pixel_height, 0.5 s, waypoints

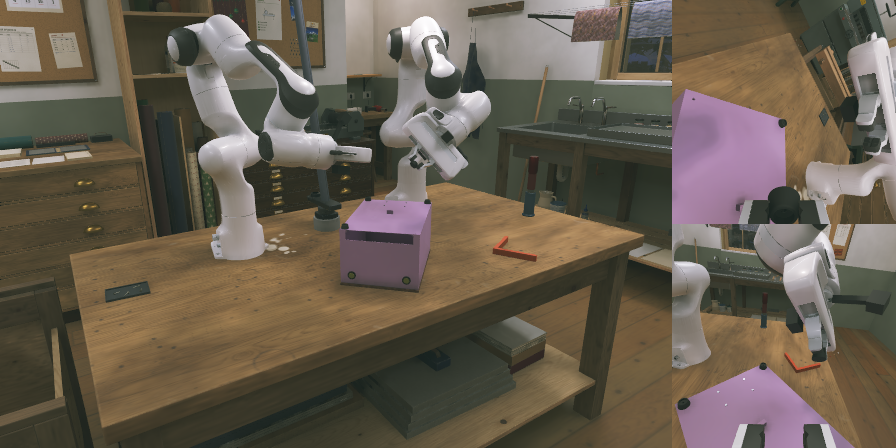R 63 238 1288, 85 20 49, 52 -11 -85, 24. L 216 263 1315, -74 52 -43, -64 -74 20, 18. Camera 592, -1 32 95, 100 3 0

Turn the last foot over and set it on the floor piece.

R320167333533519554492 L416186276533499443496
